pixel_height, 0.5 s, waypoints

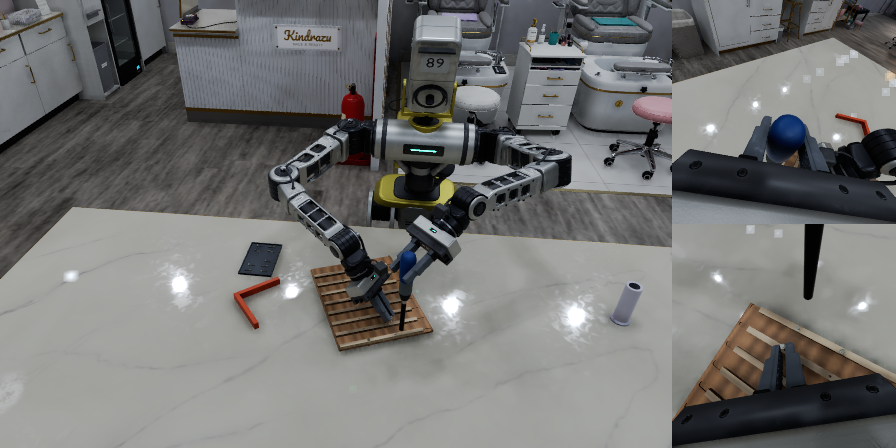R 130 897 915, 51 80 -32, -55 2 -84, 6. L 143 696 838, -70 53 -47, -56 0 83, 34. Base. Camera 940, 0 57 82, 100 0 0

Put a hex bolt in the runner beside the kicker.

R385315039500500500494 L401270245500500500466 B500500500
